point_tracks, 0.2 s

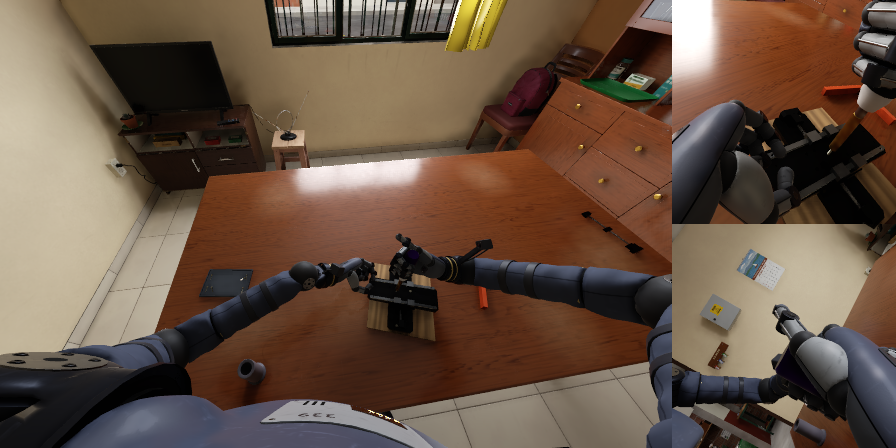R 136 109 498, -73 33 -60, -64 -62 44, 0, tips 63 98 78, 21 36 80, 5 34 75, -11 32 70, -28 39 71. L 110 179 660, 72 65 26, -41 69 -59, 3, tips 18 -34 106, 18 -60 108, 7 -44 74, -10 -40 66, -21 -39 60. Base. Head 9 50. Camera 693, 0 -64 -77
0: (423.0, 250.3, 0.570)
1: (399.7, 275.2, 0.493)
2: (392.8, 268.7, 0.502)
3: (0.063, 0.098, 0.078)
4: (0.021, 0.036, 0.080)
5: (0.005, 0.034, 0.075)
6: (-0.011, 0.032, 0.070)
7: (-0.028, 0.039, 0.071)
10: (343.7, 259.0, 0.629)
11: (371.2, 287.0, 0.653)
12: (373.7, 280.4, 0.667)
13: (0.018, -0.034, 0.106)
14: (0.018, -0.060, 0.108)
15: (0.007, -0.044, 0.074)
16: (-0.010, -0.040, 0.066)
17: (-0.021, -0.039, 0.060)
base: (0.000, 0.000, 0.000)
head: (0.163, 0.873)

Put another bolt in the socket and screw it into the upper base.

0: (421.1, 253.0, 0.572)
1: (397.5, 278.3, 0.496)
2: (390.7, 271.8, 0.505)
3: (0.064, 0.095, 0.079)
4: (0.021, 0.037, 0.074)
5: (0.005, 0.036, 0.069)
6: (-0.011, 0.034, 0.065)
7: (-0.028, 0.039, 0.068)
10: (343.7, 259.0, 0.629)
11: (371.2, 287.1, 0.653)
12: (373.7, 280.4, 0.667)
13: (0.018, -0.034, 0.107)
16: (-0.010, -0.041, 0.066)
17: (-0.021, -0.039, 0.059)
head: (0.161, 0.873)
